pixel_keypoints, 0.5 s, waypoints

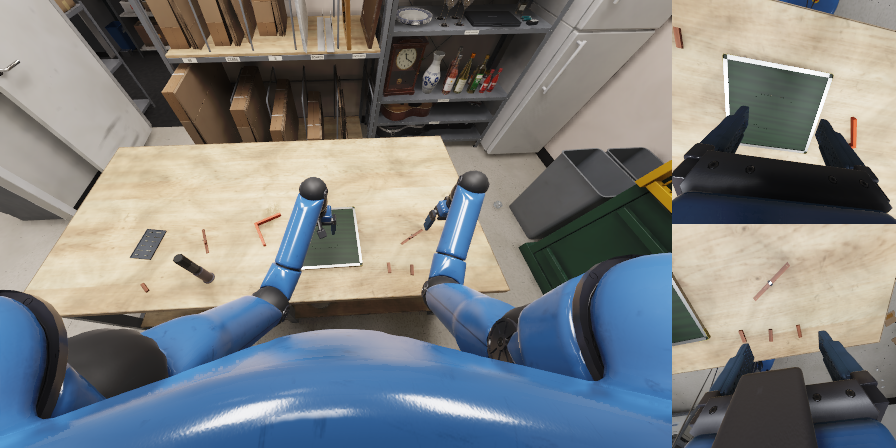R 383 4 818, 0 52 85, 100 -5 3, 94. L -63 24 807, -1 52 85, -100 5 -3, 94. Base. Camera 931, 0 -52 -86

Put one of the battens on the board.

R599507672 L482515675 B500500500
